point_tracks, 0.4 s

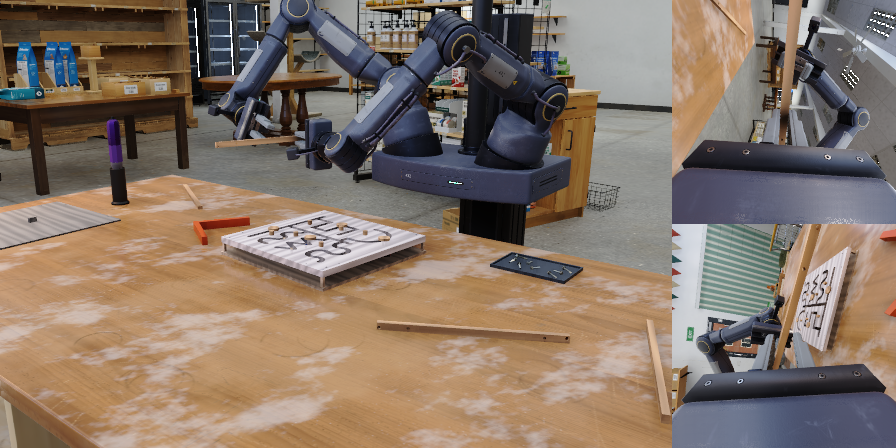R -167 -218 1577, 47 41 -78, -37 89 25, 26. L -85 -204 1565, -47 -24 85, -1 -96 -27, 11. Base. Camera 431, 0 -96 -27
0: (247.5, 118.0, 1.671)
1: (268.8, 123.5, 1.572)
2: (262.3, 141.2, 1.583)
10: (322.4, 144.5, 1.463)
11: (299.4, 131.2, 1.561)
12: (299.7, 144.0, 1.569)
base: (0.000, 0.000, 0.000)

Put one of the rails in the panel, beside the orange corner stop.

0: (248.5, 127.5, 1.675)
1: (267.0, 126.4, 1.569)
2: (266.0, 145.4, 1.582)
10: (322.5, 144.5, 1.463)
11: (299.6, 133.3, 1.562)
12: (299.8, 141.8, 1.568)
